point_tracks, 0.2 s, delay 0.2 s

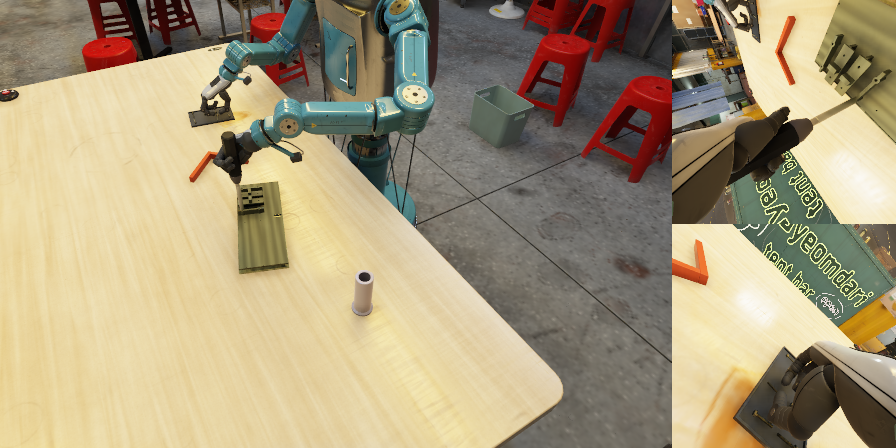R -413 -378 1538, -3 71 70, -92 25 -30, 4, tips 18 33 107, 18 60 108, 7 44 74. L -278 -110 1035, -58 81 -10, 66 40 -63, 0, tips 65 -96 78, 21 -35 77, 4 -33 69. Base. Camera 833, 1 -71 -71
0: (210.7, 82.0, 1.454)
1: (219.7, 113.7, 1.541)
2: (212.8, 114.9, 1.534)
3: (0.018, 0.033, 0.107)
4: (0.018, 0.060, 0.108)
5: (0.007, 0.044, 0.074)
10: (246.7, 135.5, 1.046)
11: (218.3, 177.6, 1.029)
12: (214.1, 174.8, 1.041)
13: (0.065, -0.096, 0.078)
14: (0.021, -0.035, 0.077)
15: (0.004, -0.033, 0.069)
base: (0.000, 0.000, 0.000)

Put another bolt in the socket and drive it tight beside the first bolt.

0: (211.3, 84.8, 1.461)
1: (220.2, 116.3, 1.548)
2: (213.4, 117.4, 1.541)
3: (0.018, 0.034, 0.107)
4: (0.019, 0.060, 0.108)
5: (0.007, 0.044, 0.075)
10: (243.2, 128.4, 1.089)
11: (215.3, 166.2, 1.051)
12: (211.8, 165.5, 1.066)
13: (0.065, -0.096, 0.080)
14: (0.021, -0.035, 0.070)
15: (0.005, -0.036, 0.061)
